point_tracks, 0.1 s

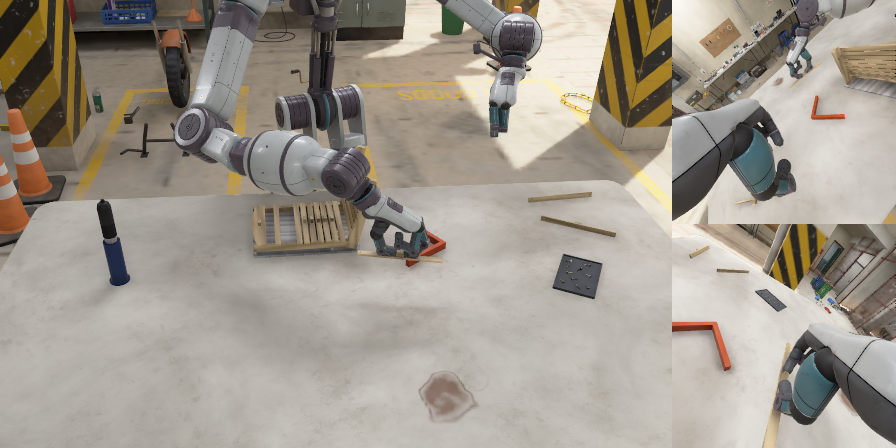R 148 76 1482, 4 84 54, 98 7 -19, 5, tips 24 39 133, 27 73 136, 9 56 79. L 420 -240 1718, 0 84 54, 24 -53 82, 15, tips 24 -33 133, 26 -82 135, 9 -55 93. Base. Camera 966, 0 -84 -54
0: (400.5, 211.3, 1.418)
1: (394.5, 255.9, 1.485)
2: (405.4, 256.8, 1.480)
3: (0.024, 0.039, 0.133)
4: (0.027, 0.073, 0.136)
5: (0.009, 0.056, 0.079)
10: (500.6, 88.6, 1.653)
11: (494.5, 129.2, 1.732)
12: (494.0, 134.6, 1.704)
13: (0.024, -0.033, 0.133)
14: (0.026, -0.082, 0.135)
15: (0.009, -0.055, 0.093)
base: (0.000, 0.000, 0.000)

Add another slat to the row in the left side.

0: (380.3, 210.4, 1.418)
1: (376.3, 254.8, 1.485)
2: (384.8, 256.3, 1.479)
3: (0.025, 0.043, 0.132)
4: (0.027, 0.068, 0.134)
5: (0.009, 0.055, 0.079)
10: (500.7, 88.6, 1.653)
11: (494.6, 129.2, 1.732)
12: (494.2, 134.7, 1.704)
